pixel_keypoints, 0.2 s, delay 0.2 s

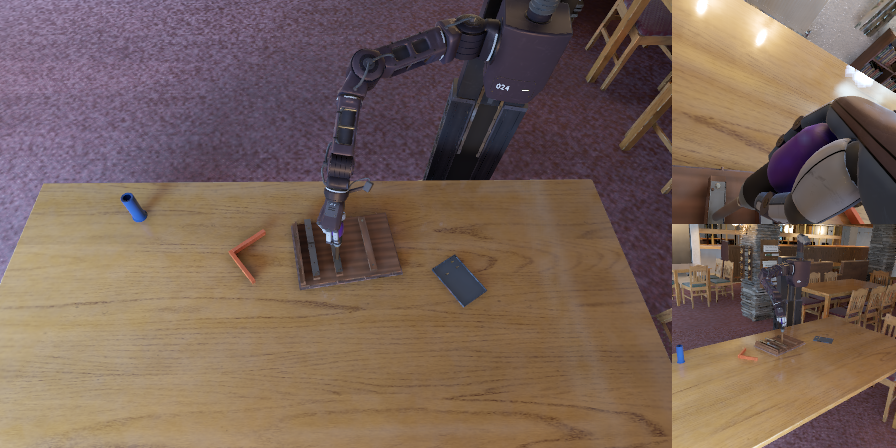R 4 30 1154, 8 55 83, -34 80 -50, 23, tips 12 20 105, 19 55 104, 5 56 104, -9 36 47, -18 35 42. Base. Camera 1180, 2 -52 -85

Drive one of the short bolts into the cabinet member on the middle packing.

R497477502504504504498526500t500497500i500503500m500503500r500499500l500500500 B500500500
